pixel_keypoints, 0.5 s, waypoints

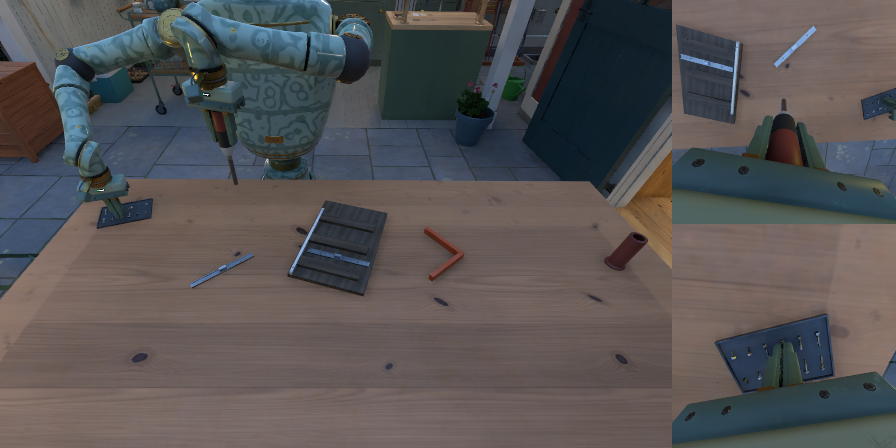R -658 -32 997, -1 72 69, -95 21 -22, 2. L -251 -195 739, -2 72 69, -96 -20 19, 32. Base. Camera 690, 1 -72 -69

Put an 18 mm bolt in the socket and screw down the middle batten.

R263412458289464457284466459 L375288499380367498397371501
